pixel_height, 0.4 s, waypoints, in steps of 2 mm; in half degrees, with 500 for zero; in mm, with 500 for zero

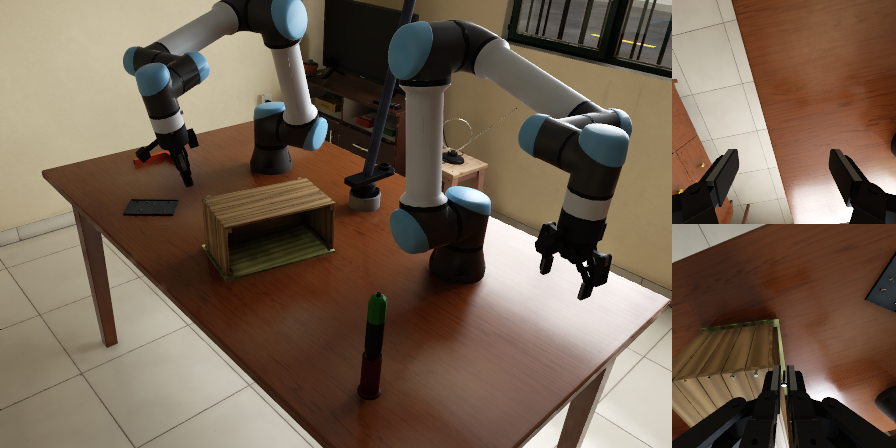R -356 658 1378, 17 97 16, -40 -8 91, 6. L 457 616 909, 0 100 1, -50 -1 87, 84. Camera 1638, 2 49 87, 100 -4 0

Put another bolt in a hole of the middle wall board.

R202191487508491468494 L563279511500500498500
